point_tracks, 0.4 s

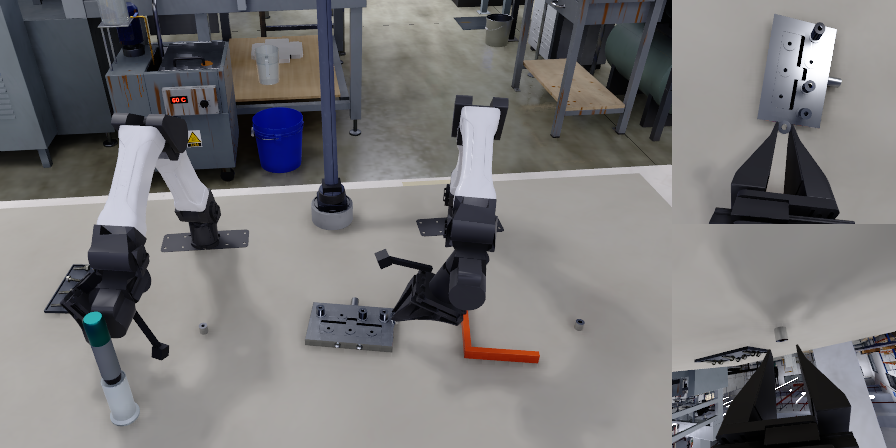R -442 203 1121, -72 43 54, -26 55 -79, 31. L 113 164 1118, -41 70 58, 14 -58 80, 15. Camera 847, -1 -81 -58
0: (131.1, 310.0, 1.057)
1: (103.7, 323.6, 1.142)
2: (87.8, 342.9, 1.101)
10: (428.7, 269.0, 1.048)
11: (396.8, 305.3, 1.132)
12: (395.6, 318.7, 1.103)

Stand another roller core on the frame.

0: (131.1, 309.9, 1.056)
1: (103.7, 323.6, 1.141)
2: (87.8, 342.9, 1.101)
10: (419.2, 277.8, 1.057)
11: (379.1, 309.1, 1.136)
12: (377.7, 321.0, 1.111)
